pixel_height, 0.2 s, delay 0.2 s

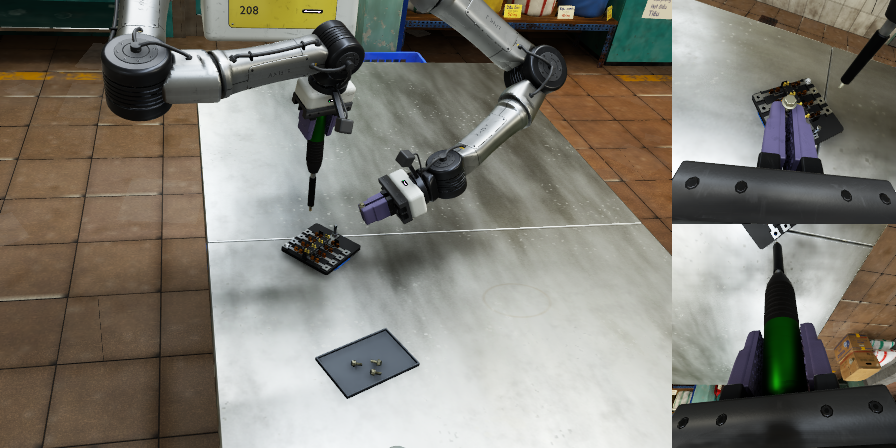R 16 609 1156, -14 96 23, -86 0 -52, 31. L 129 762 1111, -87 36 -35, -37 0 93, 4. Base. Camera 867, 5 58 81, 100 -9 0

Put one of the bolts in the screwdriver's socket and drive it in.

R315125259500500500469 L367212106500500500496 B491500501
